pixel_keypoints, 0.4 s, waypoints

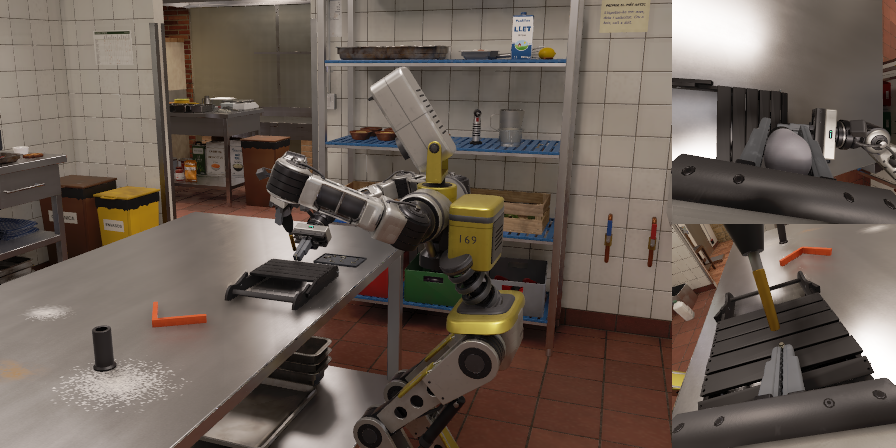R -113 96 2067, -39 65 -65, -89 -10 44, 2. L -152 -22 1976, -19 66 73, 52 -57 64, 34. Base. Camera 653, -1 -97 -24

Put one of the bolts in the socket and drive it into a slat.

R478507500464547501460546499 L453447503452484501443497504 B500500500
